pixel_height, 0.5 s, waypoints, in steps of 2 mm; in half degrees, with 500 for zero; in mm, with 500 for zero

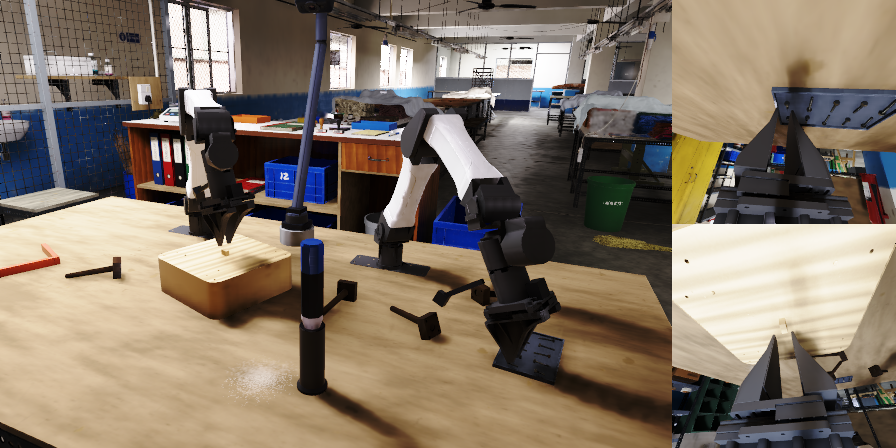R -242 345 963, 22 95 -20, 67 1 75, 20. L 297 433 671, 33 88 -34, 71 0 70, 16. Camera 1220, 0 30 95, 100 -2 0

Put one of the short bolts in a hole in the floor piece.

R223239437500500500501 L510352393500500500496
